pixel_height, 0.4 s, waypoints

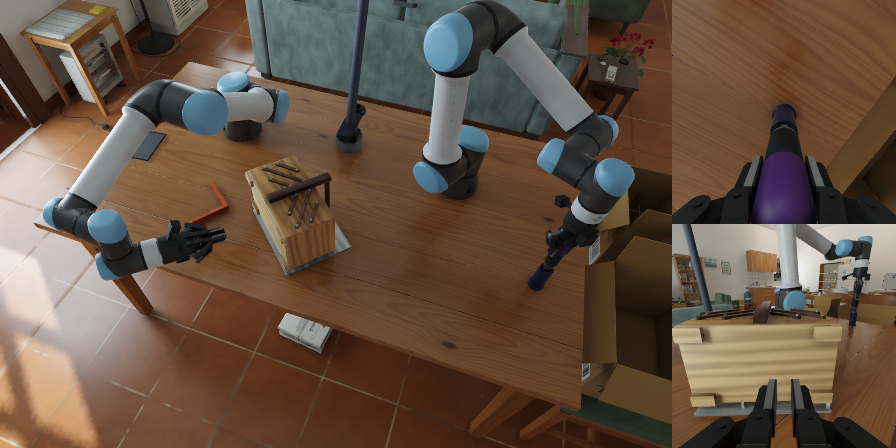R -326 997 711, 90 10 42, 42 0 -91, 12. L 606 980 661, -1 100 -1, 98 1 18, 35. Camera 1169, 0 80 60, 100 0 0

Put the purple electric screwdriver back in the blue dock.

R215235171500500500500 L560247188501500499490
